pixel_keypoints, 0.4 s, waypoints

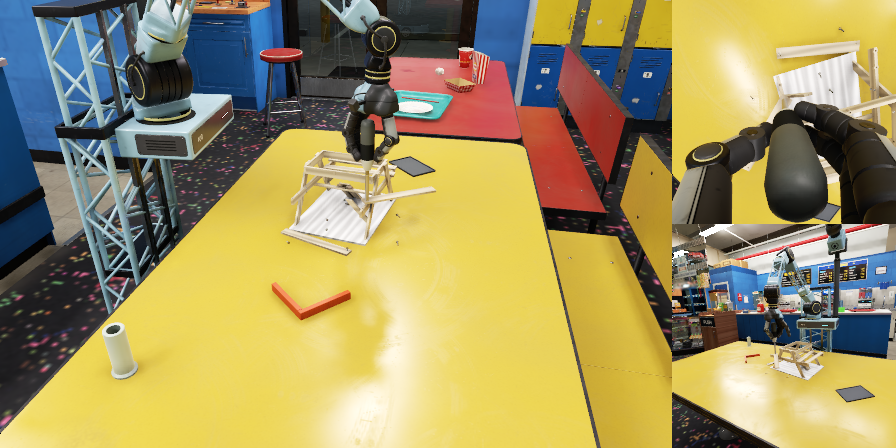R 90 -181 1304, -4 88 47, -75 -34 56, 24, tips 0 -21 175, 30 20 177, 0 26 178, -30 95 176. Base. Camera 729, -1 -87 -49

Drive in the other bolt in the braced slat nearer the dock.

R538321499539393502530389496t500524490i500481492m500478492 B500500500
